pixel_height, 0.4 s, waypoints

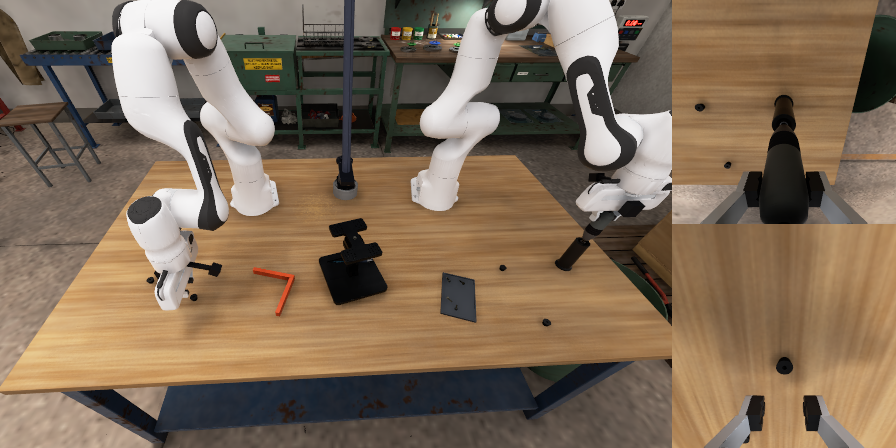R -400 705 486, 0 100 0, 6 0 -100, 32. L 753 554 623, 0 100 0, 100 0 6, 36. Camera 770, 1 69 72, 100 -1 0

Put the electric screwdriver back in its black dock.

R186285065 L599221197500500500490
